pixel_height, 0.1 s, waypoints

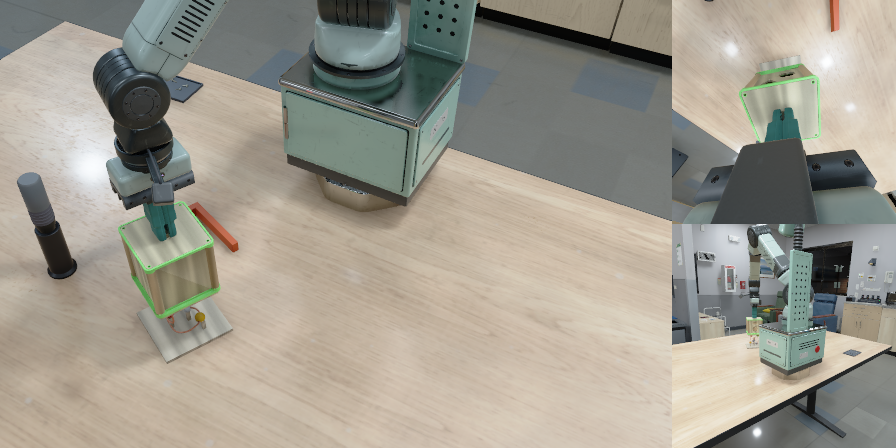R -227 682 690, 0 100 0, 83 0 56, 4. Camera 893, 1 70 72, 100 -1 0

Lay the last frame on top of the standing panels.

R162226211500500499514
